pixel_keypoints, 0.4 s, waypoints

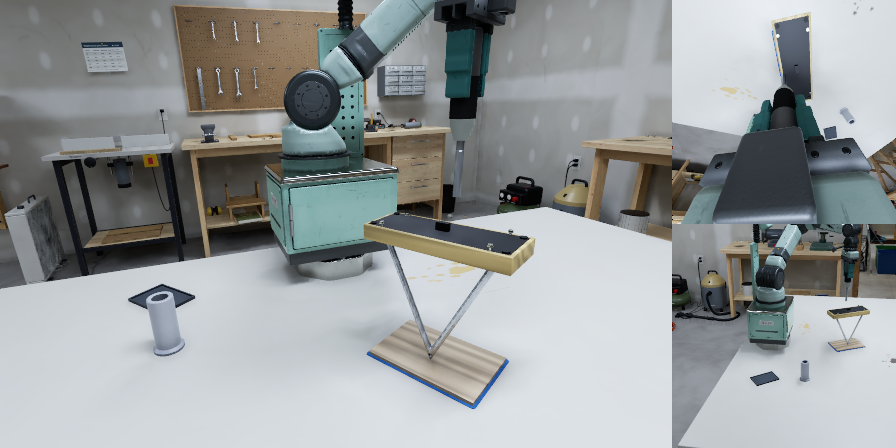R 164 -173 476, 2 95 31, -67 25 -70, 33. Camera 370, -4 -95 -30

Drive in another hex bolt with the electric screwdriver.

R703130390691302376685302422
